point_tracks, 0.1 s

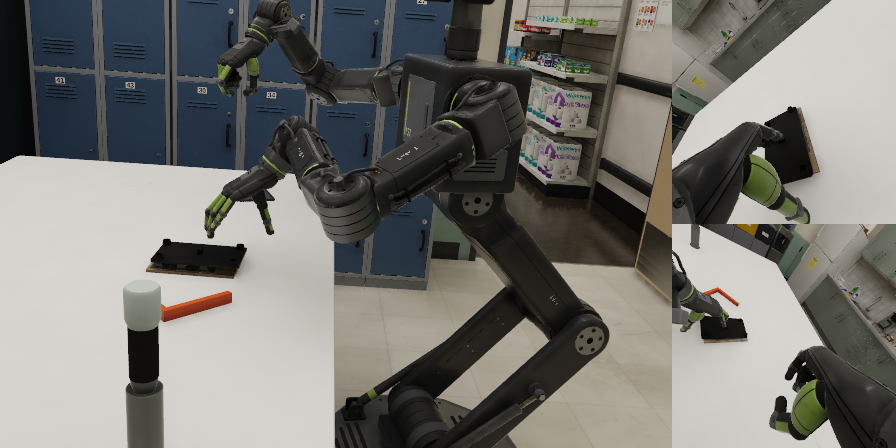R -224 -289 1514, -7 95 31, -74 16 -65, 13, tips 18 27 106, 17 68 107, 7 43 74, -10 41 66, -21 40 59. L -191 11 1319, -7 95 31, 98 0 22, 96, tips 15 12 123, 21 -105 124, 4 -106 125, -13 -107 122, -28 -104 102. Base. Camera 507, 7 -95 -31
0: (238.8, 43.6, 1.476)
1: (243.6, 97.1, 1.524)
2: (231.4, 97.6, 1.503)
3: (0.018, 0.027, 0.106)
4: (0.017, 0.068, 0.107)
5: (0.007, 0.043, 0.074)
6: (-0.010, 0.041, 0.066)
7: (-0.021, 0.040, 0.059)
10: (241.4, 170.2, 1.282)
11: (268.6, 228.5, 1.331)
12: (210.3, 228.4, 1.306)
13: (0.015, 0.012, 0.123)
14: (0.021, -0.105, 0.124)
15: (0.004, -0.106, 0.125)
16: (-0.013, -0.107, 0.122)
17: (-0.028, -0.104, 0.102)
base: (0.000, 0.000, 0.000)

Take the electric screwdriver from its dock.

0: (239.3, 48.1, 1.501)
1: (242.1, 100.8, 1.545)
2: (234.1, 101.1, 1.531)
3: (0.018, 0.036, 0.103)
4: (0.019, 0.059, 0.104)
5: (0.007, 0.043, 0.072)
6: (-0.010, 0.041, 0.063)
7: (-0.021, 0.040, 0.056)
10: (239.4, 170.3, 1.254)
11: (267.4, 230.0, 1.302)
12: (207.8, 229.6, 1.280)
13: (0.015, 0.011, 0.123)
14: (0.021, -0.106, 0.124)
